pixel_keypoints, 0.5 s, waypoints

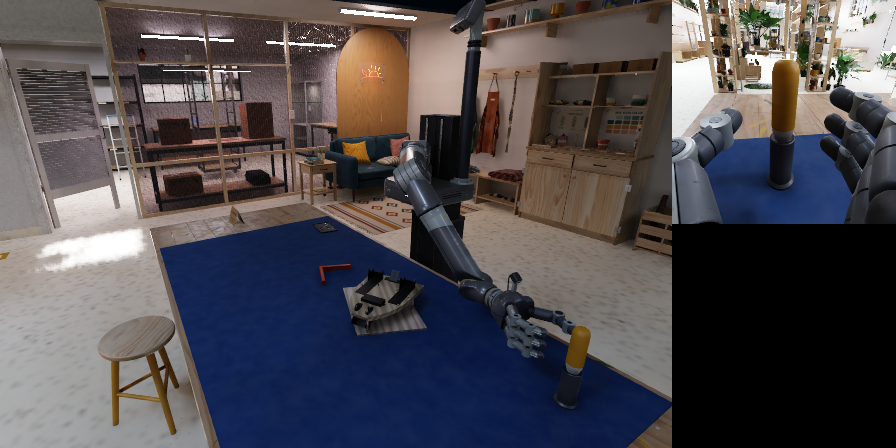R 517 264 867, 34 27 -90, -94 13 -31, 89, tips 0 -57 176, 30 55 178, 0 55 178, -30 55 178. Base. Camera 690, -2 -94 -33

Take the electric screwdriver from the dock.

R692643454753676451716693446t500500499i500500500m500500500r500500500 B500500500
